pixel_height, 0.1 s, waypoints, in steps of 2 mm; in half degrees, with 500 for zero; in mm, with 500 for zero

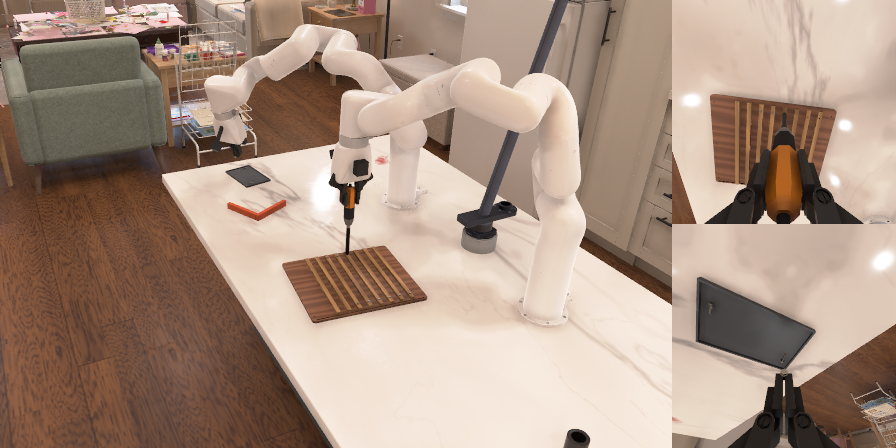R -322 889 2096, 17 95 27, -89 3 45, 2. L 56 781 1548, -3 100 1, 89 2 46, 27. Camera 1740, 1 49 87, 100 -2 0

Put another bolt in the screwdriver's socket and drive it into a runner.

R249153436465481488498 L350197475500500499475
